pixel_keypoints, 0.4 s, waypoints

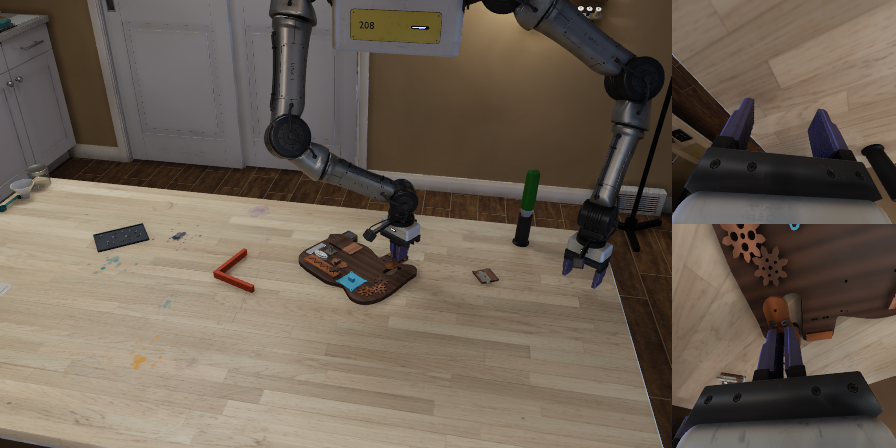R 169 79 1650, 1 85 53, -69 -38 62, 7. L 629 130 1576, 0 85 52, -70 -37 61, 68. Base. Camera 1780, 0 -85 -53

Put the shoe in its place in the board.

R564485500563544502559540499 L753515500727564500759585500 B500525500
